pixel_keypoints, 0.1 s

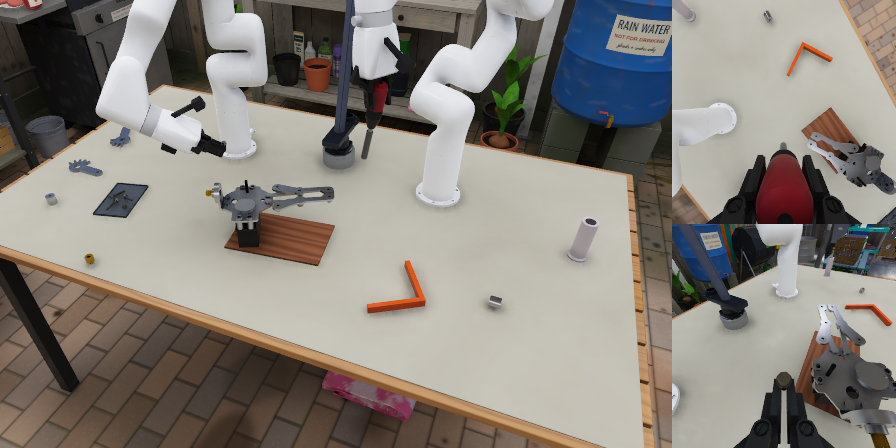R -306 -194 1306, 84 33 43, 14 63 -76, 5. L 92 -283 1139, 9 86 51, -81 36 -46, 36. Camera 881, 0 -77 -64

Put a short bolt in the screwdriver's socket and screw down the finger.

R333356500379382498379387502 L516216506513301511521299495
